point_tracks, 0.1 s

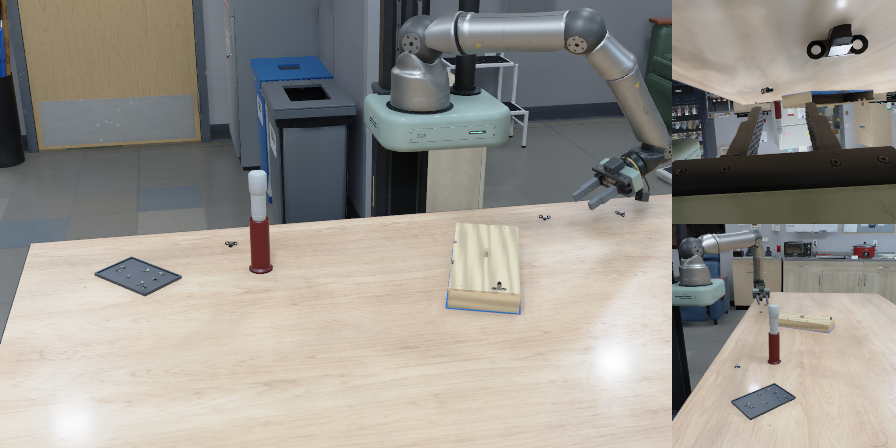R 571 -55 1985, -82 54 -19, 43 35 -83, 44. Base. Camera 771, 0 -92 -39
0: (624.2, 170.8, 2.008)
1: (575.4, 194.2, 2.011)
2: (594.2, 203.5, 1.958)
base: (0.000, 0.000, 0.000)

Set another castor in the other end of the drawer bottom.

0: (624.1, 170.8, 2.008)
1: (575.3, 194.2, 2.011)
2: (594.1, 203.5, 1.958)
base: (0.000, 0.052, 0.000)
